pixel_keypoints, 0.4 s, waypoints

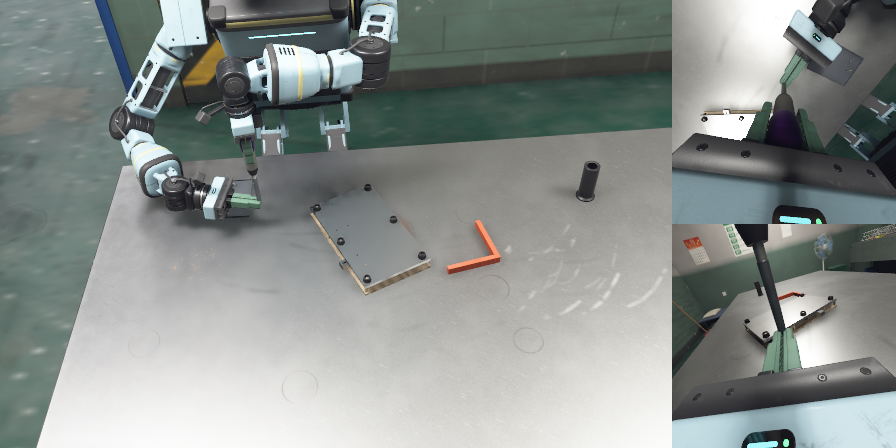R -200 -53 1745, 99 11 -11, -16 71 -69, 2. L -205 -166 1629, 7 71 71, -19 -68 70, 34. Base. Camera 1287, -8 -70 -71

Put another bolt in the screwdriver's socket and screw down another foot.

R374459500422459502418473497 L404332501412390494413398508 B500500500
